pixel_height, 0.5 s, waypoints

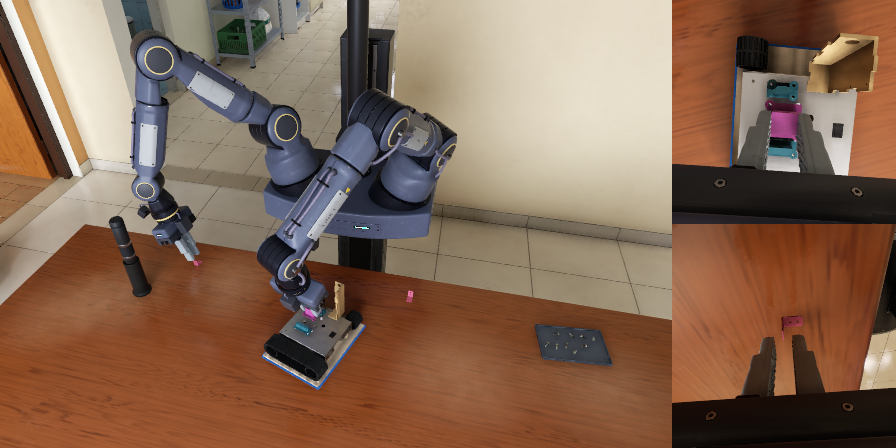R -402 871 970, 32 94 -11, 33 0 94, 14. L -69 816 724, 19 94 28, 84 -1 -54, 22. Base. Camera 915, -1 62 78, 100 1 0

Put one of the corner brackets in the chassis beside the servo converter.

R191253044 L310309089500500500479 B500500500
